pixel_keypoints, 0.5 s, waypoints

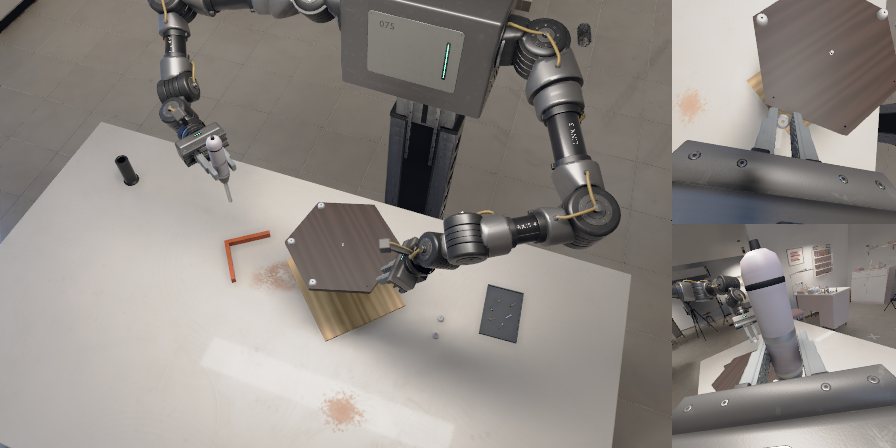R -255 -123 1298, 60 66 -46, -80 51 -32, 34. L 111 116 1311, -46 30 84, 41 -76 50, 17. Base. Camera 1402, -3 -56 -83

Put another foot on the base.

R361370500391414495384420504 L567569514540580512535596514 B500500500
